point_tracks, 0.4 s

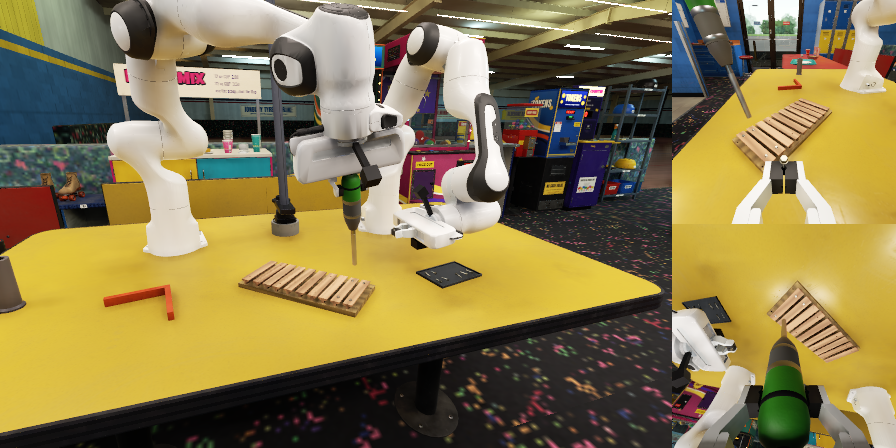R 28 -70 623, 6 81 58, -94 24 -23, 36. L 153 21 825, -95 19 -25, -30 -30 91, 2. Camera 401, 1 -95 -30
0: (347.2, 122.9, 0.553)
1: (363.8, 182.7, 0.630)
2: (335.9, 189.0, 0.617)
10: (438.5, 222.4, 0.856)
11: (394.5, 230.0, 0.835)
12: (398.6, 232.8, 0.816)

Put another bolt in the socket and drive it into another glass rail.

0: (375.7, 84.3, 0.614)
1: (378.6, 148.6, 0.668)
2: (369.4, 149.6, 0.662)
10: (438.4, 222.3, 0.856)
11: (394.6, 230.0, 0.834)
12: (398.3, 232.6, 0.816)
